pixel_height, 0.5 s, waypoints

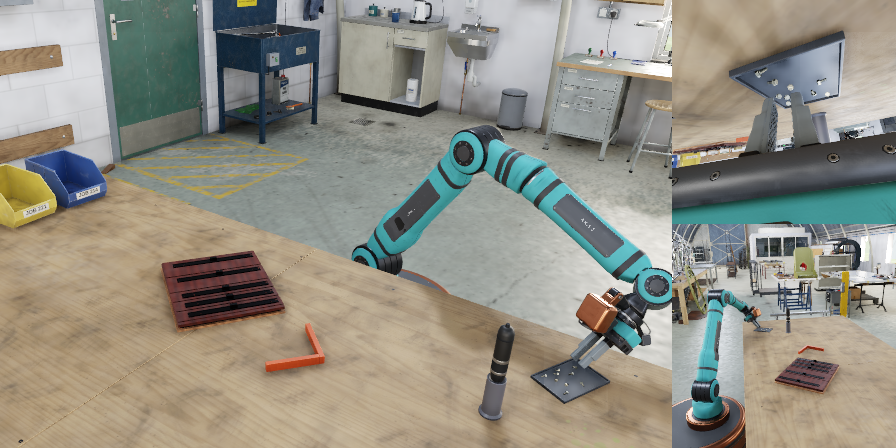R 589 821 1084, -67 71 -23, 34 2 -94, 16. Base. Camera 858, 2 43 90, 100 -5 0

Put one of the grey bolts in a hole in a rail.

R576362037501513502500 B500500500
